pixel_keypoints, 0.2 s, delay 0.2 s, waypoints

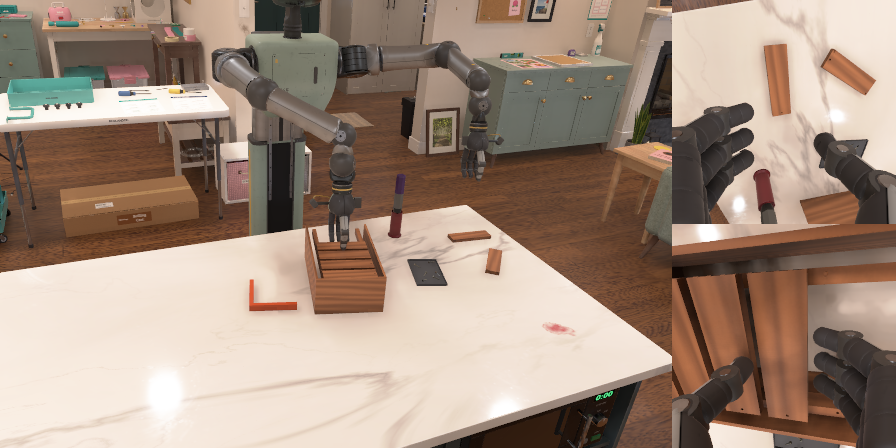R 16 50 1739, -1 96 27, -15 -27 95, 52, tips 0 -36 145, 23 33 146, 0 34 147, -23 33 147. L 477 -169 2001, -2 97 22, 14 23 -96, 51, tips 0 35 145, 23 -34 146, 0 -34 147, -23 -33 146. Base. Camera 1729, 5 -89 -46

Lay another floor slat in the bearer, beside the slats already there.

R505462499506527496502515501t500500500i500500500m500500500r500501500 L639375500642429498632424502t500506500i500495500m500495500r500494500 B500500500
